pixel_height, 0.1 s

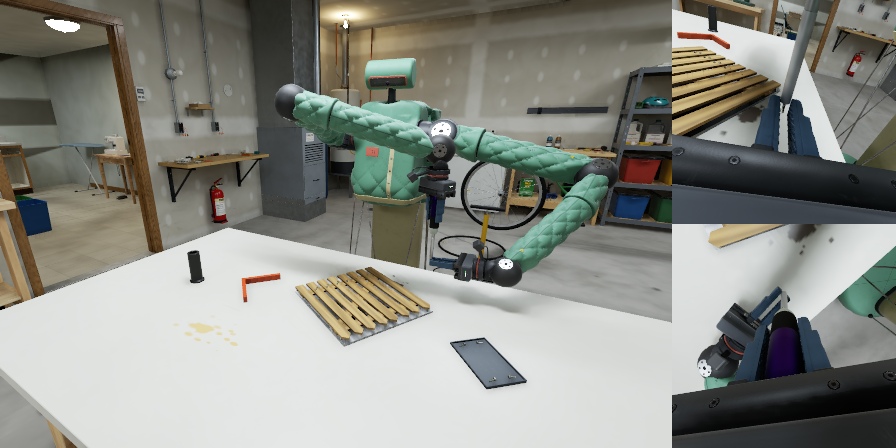R 308 294 981, 1 100 1, -45 0 89, 30. L 320 445 977, -87 6 50, 50 0 87, 10. Base. Camera 539, 0 31 95, 100 0 0

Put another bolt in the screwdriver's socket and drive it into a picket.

R433215247500500500490 L433260094500500500497 B500500500
